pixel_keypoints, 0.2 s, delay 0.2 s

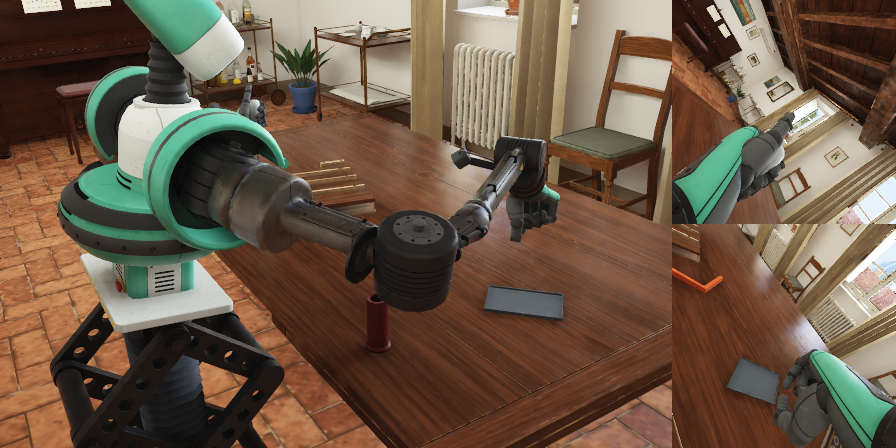R 331 27 1171, 5 91 42, 50 -39 77, 2, tips 18 35 106, 18 59 108, 7 44 75, -10 40 66, -21 39 60. L -176 -334 1821, 90 -40 20, 38 47 -80, 0, tips 69 -94 79, 21 -34 76, 6 -28 64, -11 -26 60, -26 -30 66. Base. Camera 706, -4 -91 -41

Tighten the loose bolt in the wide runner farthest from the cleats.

R687427501680524499684516503t500499500i500500500m500500500r499500500l501500499 L396335497436314497434310497t495498502i500500494m500497495r500498495l500498496 B500500500
